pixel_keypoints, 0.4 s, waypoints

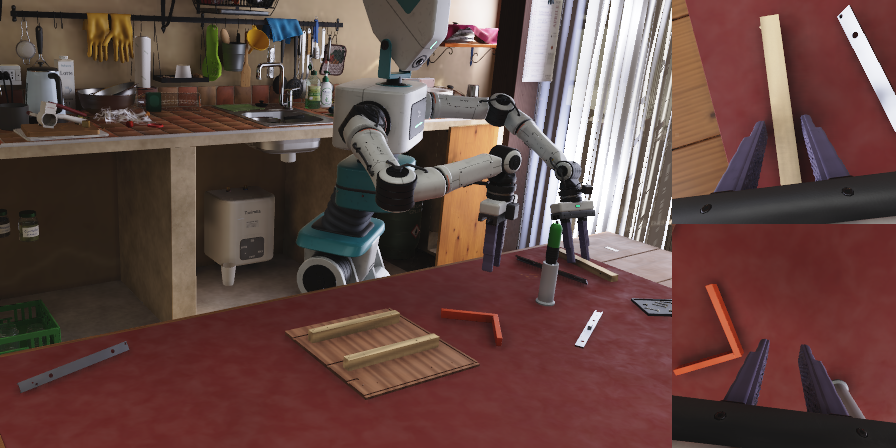R 378 96 1763, -5 95 30, 54 -22 81, 38. L 714 100 2137, 10 99 -5, -91 8 -41, 44. Base. Camera 702, 5 -95 -29

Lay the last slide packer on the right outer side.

R659487500 L734489500737550504742549496 B500500500
